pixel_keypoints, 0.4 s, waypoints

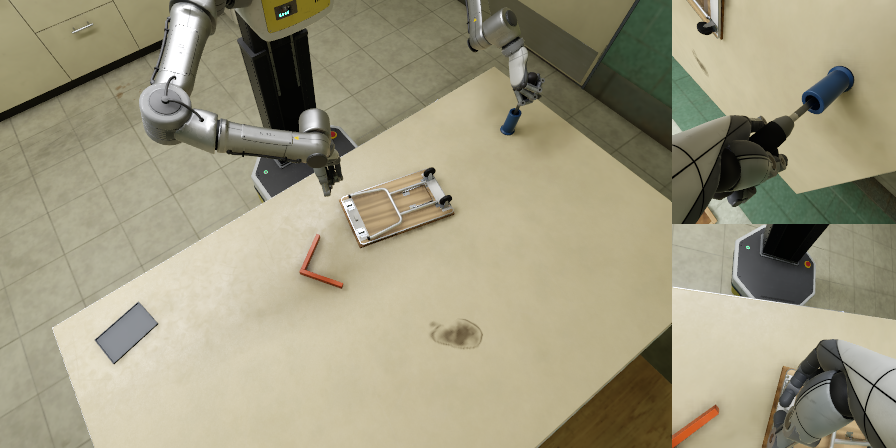R -19 -86 1183, 16 91 37, 14 -39 91, 0, tips 18 40 122, 19 62 124, 7 47 80, -11 44 71. L 638 -418 1266, 94 29 16, 31 -95 -7, 0, tips 25 -81 121, 25 -84 102, 6 -55 88, -12 -42 78. Base. Camera 1894, -5 -47 -88

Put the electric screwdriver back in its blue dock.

R485393500t500500499i500500500m500500500r500500500 L671278507706294507704304507t503485489i500505499m500500496r500499495 B500500500
